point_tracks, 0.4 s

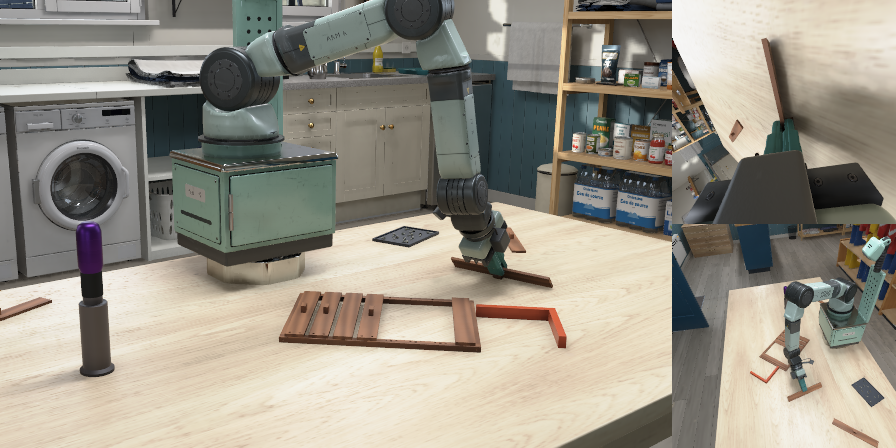R 313 82 1598, 41 60 68, -47 78 -41, 4. Camera 1243, 1 -97 -24
0: (478.4, 228.3, 1.516)
1: (498.7, 260.3, 1.603)
2: (493.7, 270.4, 1.593)

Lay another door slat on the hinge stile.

0: (478.8, 222.0, 1.514)
1: (499.1, 254.8, 1.601)
2: (494.0, 265.1, 1.590)
